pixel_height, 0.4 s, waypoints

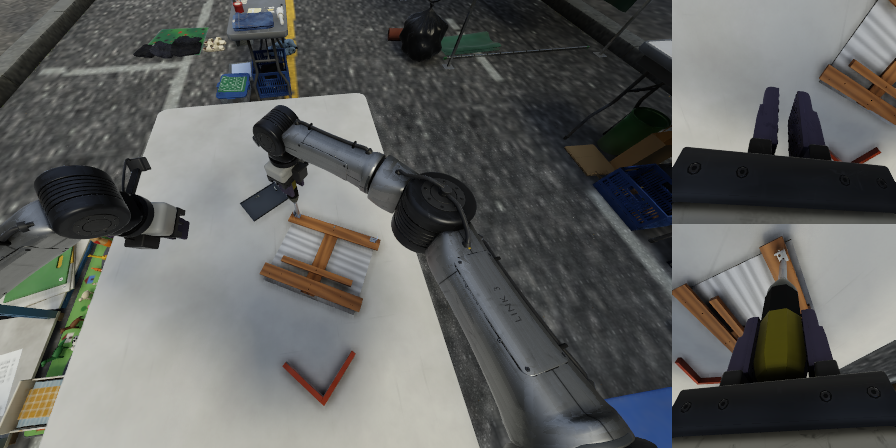R -116 482 374, -1 100 0, 53 1 85, 32. L -330 415 208, 0 97 26, 100 0 0, 13. Base. Head 0 62. Camera 678, 0 88 47, 100 0 0

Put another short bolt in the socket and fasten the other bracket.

R292184194500500500468 L176228262 B500500500 E499500
